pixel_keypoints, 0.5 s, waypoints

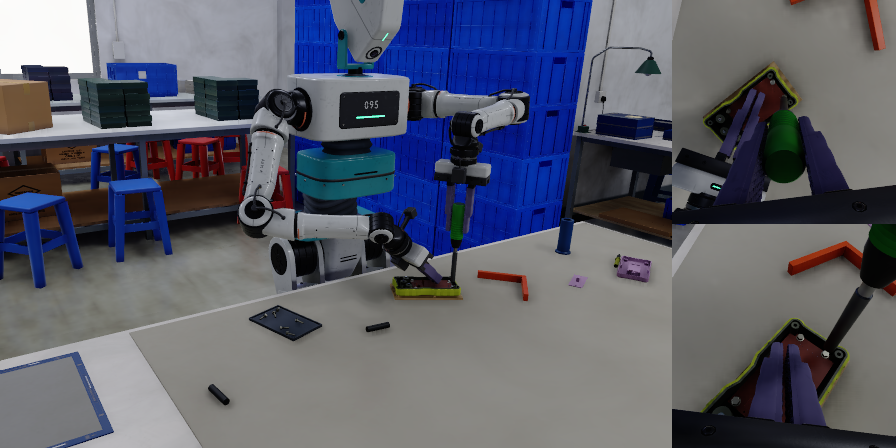R 264 142 1547, 60 51 61, 56 27 -78, 4. L 309 7 1474, -2 95 30, 90 15 -40, 32. Base. Camera 1401, 3 -95 -31

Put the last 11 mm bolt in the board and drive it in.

R574548501592576503600583499 L618424521618492525611490516 B500500500
